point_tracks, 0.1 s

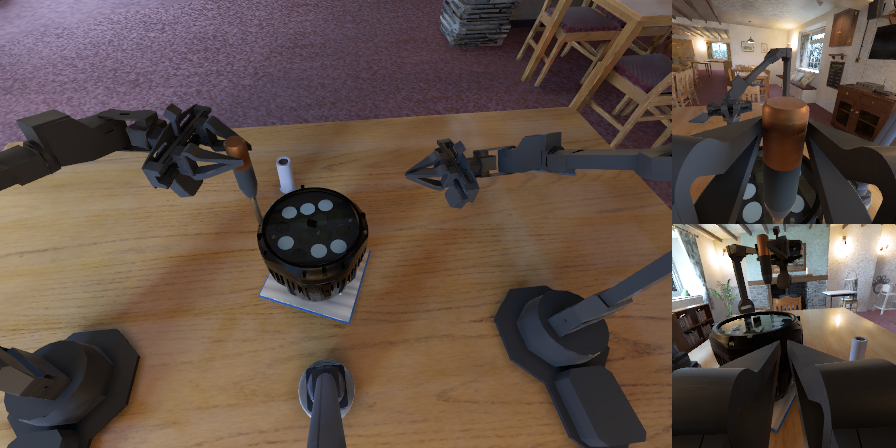R 150 -96 613, -98 17 -5, -17 -79 59, 6. L -141 -101 452, 97 21 -9, -22 79 -57, 30. Head -6 54. Camera 659, 0 -59 -81
0: (468.6, 165.2, 0.620)
1: (412.5, 179.2, 0.606)
2: (408.5, 170.1, 0.621)
10: (163.2, 138.9, 0.462)
11: (231.8, 166.0, 0.437)
12: (245.7, 143.0, 0.466)
head: (-0.104, 0.942)

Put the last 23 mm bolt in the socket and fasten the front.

0: (468.5, 165.2, 0.620)
1: (412.5, 179.3, 0.606)
2: (408.4, 170.1, 0.621)
10: (162.1, 140.5, 0.462)
11: (231.6, 166.2, 0.438)
12: (244.0, 145.2, 0.464)
